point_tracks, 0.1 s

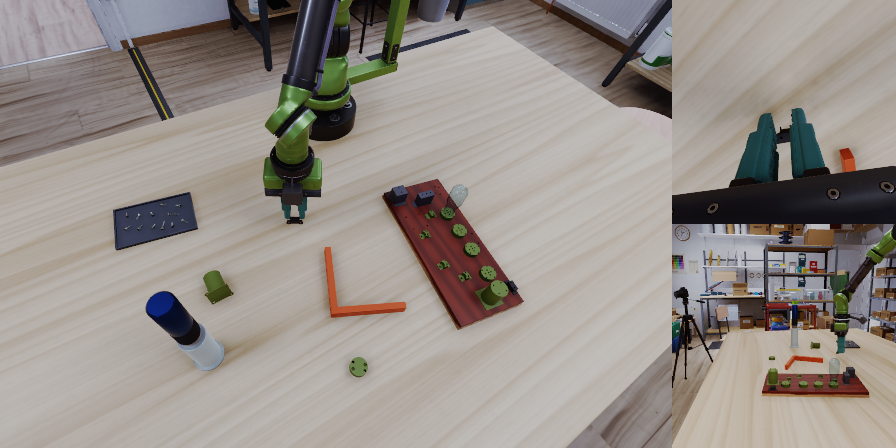R -80 -28 667, -7 53 84, 100 1 8, 17. Camera 588, 7 -56 -83
0: (292.0, 167.4, 0.566)
1: (284.3, 208.6, 0.665)
2: (303.5, 208.9, 0.668)

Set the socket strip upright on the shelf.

0: (314.7, 174.0, 0.548)
1: (305.8, 210.8, 0.653)
2: (316.3, 209.0, 0.657)
